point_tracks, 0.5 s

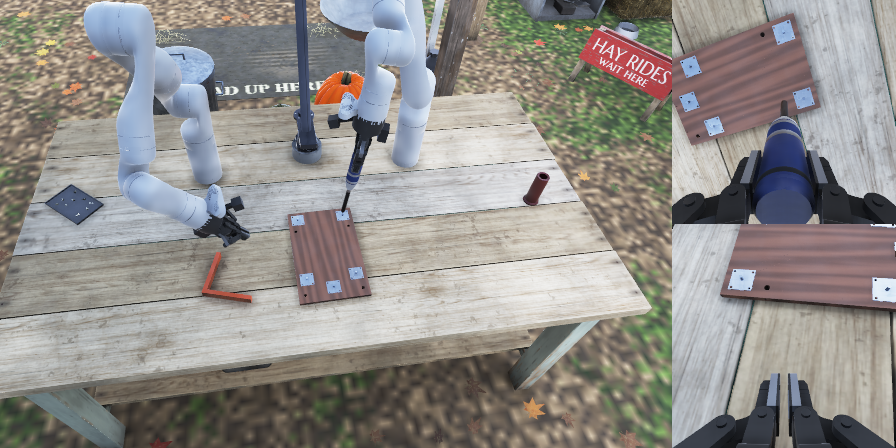R -254 23 1228, 52 32 79, 31 80 -52, 6. L 56 -165 1189, -18 66 72, 14 -71 69, 34. Camera 1844, 3 -63 -78
0: (206.6, 217.0, 1.133)
1: (239.0, 227.9, 1.235)
2: (240.9, 235.7, 1.222)
10: (367.5, 120.8, 1.102)
11: (357.7, 152.8, 1.208)
12: (355.5, 165.7, 1.171)

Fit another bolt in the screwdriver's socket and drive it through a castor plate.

0: (162.1, 213.4, 1.123)
1: (193.8, 226.9, 1.230)
2: (194.3, 236.0, 1.216)
10: (355.9, 118.3, 1.129)
11: (352.0, 152.6, 1.228)
12: (351.1, 157.6, 1.215)
